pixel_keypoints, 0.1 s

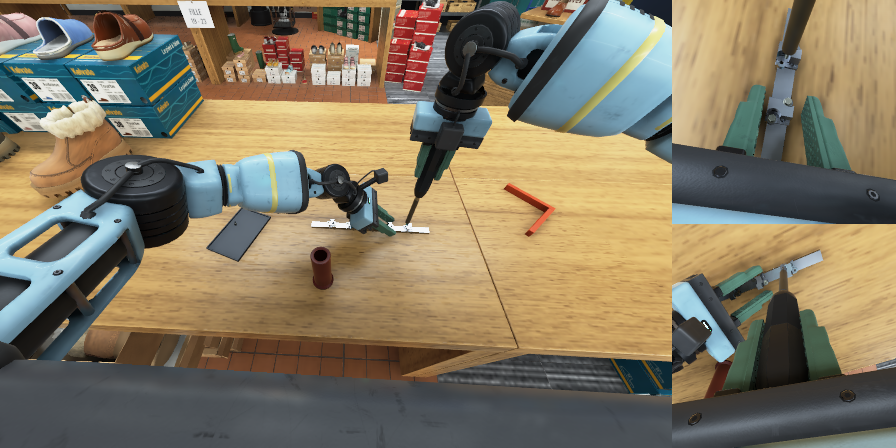R 184 -105 456, -1 62 78, 98 18 -13, 27. L 139 4 595, 74 44 51, -7 80 -60, 32. Base. Camera 1258, 0 -60 -80

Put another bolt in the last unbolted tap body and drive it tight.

R614333508585421502595423510 L520467500553506515551496485 B500500500
